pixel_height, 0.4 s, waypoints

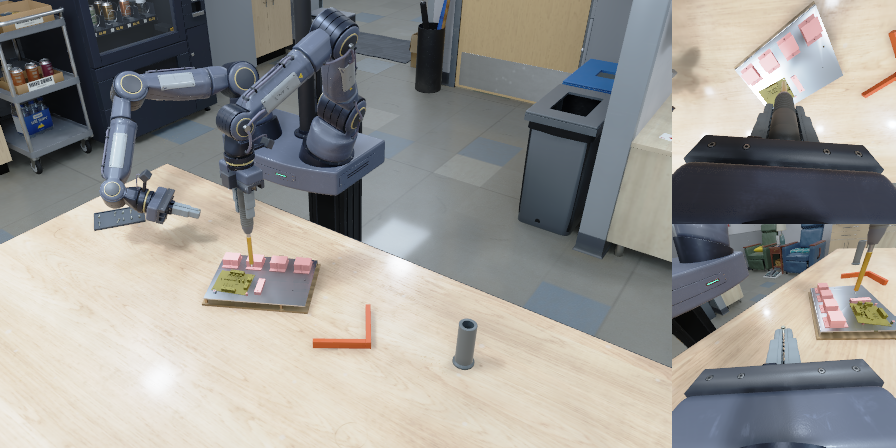R -403 906 1460, 96 27 -3, -4 1 -100, 2. L -229 776 1261, -1 100 -1, 69 0 -73, 31. Base. Camera 1007, -1 54 84, 100 2 0

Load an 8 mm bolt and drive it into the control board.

R189212098489495509499 L244209232500500500469 B500501500
